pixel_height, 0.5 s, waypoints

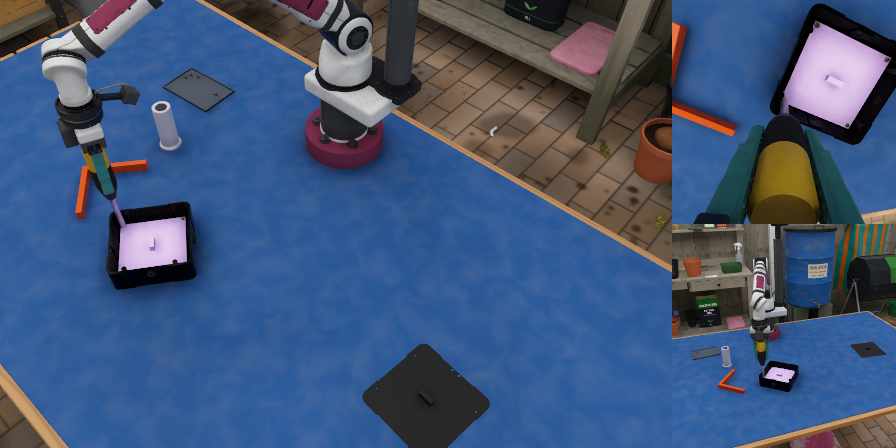R -413 809 784, -3 100 -3, 47 -1 -88, 36. Camera 961, 0 77 64, 100 0 0

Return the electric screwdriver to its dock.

R102176157502494500489
